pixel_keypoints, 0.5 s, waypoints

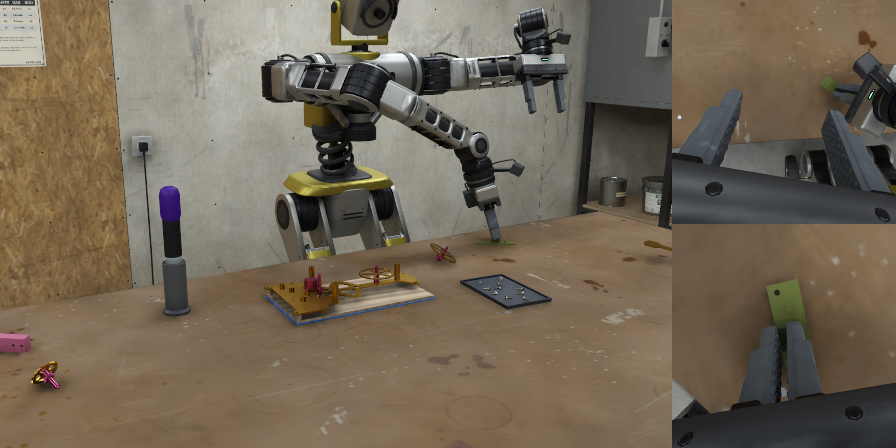R 365 20 1593, 31 92 22, -4 25 -97, 7. L 485 -269 1603, 11 98 -16, -97 7 -22, 62. Base. Camera 450, -1 -97 -25

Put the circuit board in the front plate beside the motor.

R634407474647481471648485475 L700252500 B500500500
